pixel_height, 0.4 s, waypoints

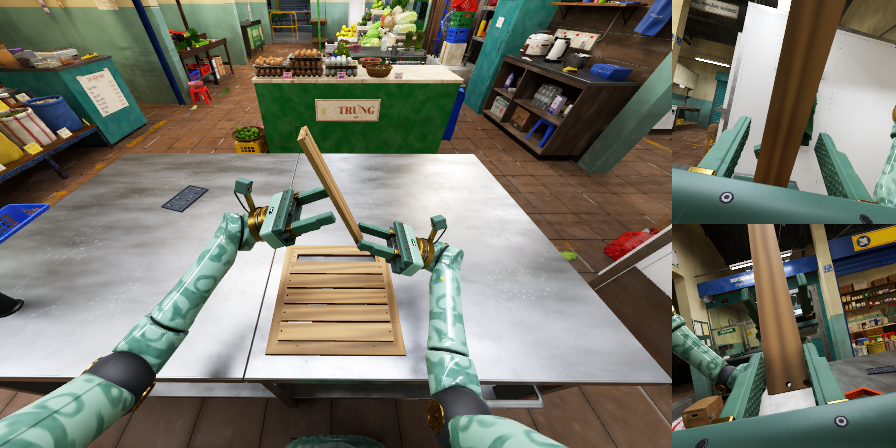R 57 346 309, -92 -39 1, 1 0 100, 38. L -14 259 310, 92 -39 -4, -3 2 -100, 64. Base. Head 1 45. Camera 564, 0 71 71, 100 0 0

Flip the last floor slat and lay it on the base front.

R362235218500500500462 L330202307500500499500 B500500500
